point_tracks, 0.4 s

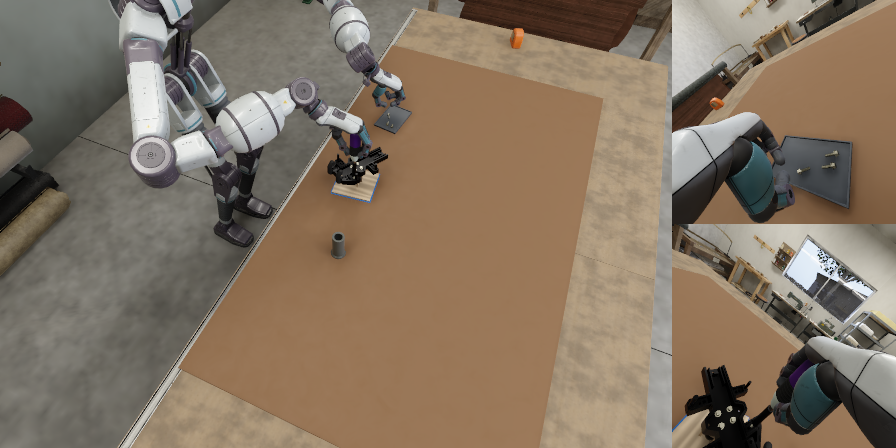R 56 -231 1482, 21 68 71, 93 9 -36, 25, tips 21 37 152, 33 82 154, 9 83 153. L 208 -473 1883, 0 59 81, -98 15 -11, 2, tips 25 -42 133, 27 -75 135, 9 -54 92. Base. Camera 2033, 0 -59 -80
0: (345.4, 117.8, 1.397)
1: (346.0, 149.4, 1.490)
2: (359.4, 149.8, 1.474)
3: (0.021, 0.037, 0.152)
4: (0.033, 0.082, 0.154)
5: (0.009, 0.083, 0.153)
10: (389.7, 79.8, 1.787)
11: (384.3, 105.2, 1.882)
12: (389.6, 104.5, 1.885)
13: (0.025, -0.042, 0.133)
14: (0.027, -0.075, 0.135)
15: (0.009, -0.054, 0.092)
base: (0.000, 0.000, 0.000)

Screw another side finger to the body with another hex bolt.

0: (345.4, 118.3, 1.399)
1: (348.2, 149.9, 1.489)
2: (357.1, 150.2, 1.478)
3: (0.023, 0.060, 0.144)
4: (0.031, 0.072, 0.152)
5: (0.008, 0.070, 0.148)
10: (389.7, 79.8, 1.787)
11: (384.4, 105.3, 1.883)
12: (389.6, 104.6, 1.885)
